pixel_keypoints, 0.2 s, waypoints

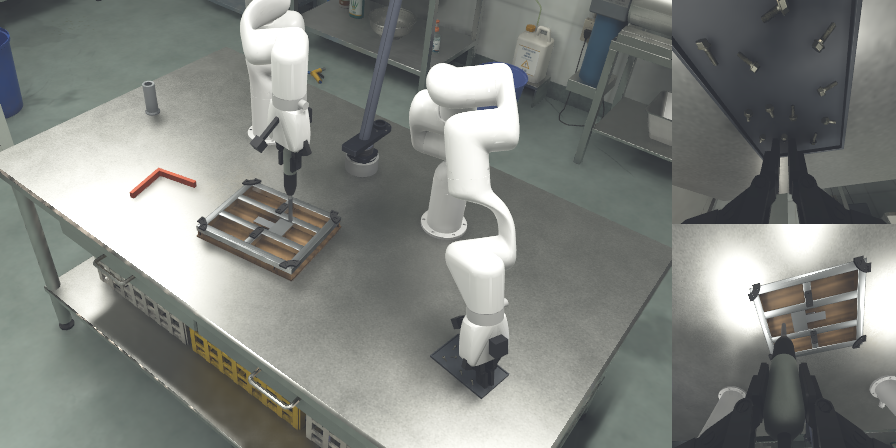R -108 -155 1606, -4 75 66, -72 -48 51, 31. L 319 322 1469, 9 90 43, 89 -27 36, 9. Camera 1989, 3 -75 -66

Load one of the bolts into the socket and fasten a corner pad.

R453334500456402505450397495 L647654502651721501642726503
